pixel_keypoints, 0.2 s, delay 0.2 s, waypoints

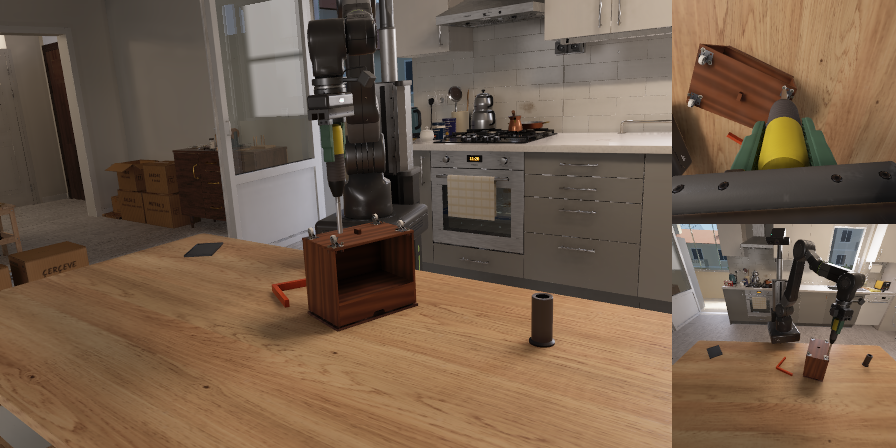R -3 -142 1152, 7 97 23, -47 24 -85, 38. Base. Camera 503, -7 -97 -23

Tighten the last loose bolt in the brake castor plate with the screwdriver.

R495312501502400487498403515 B500500500
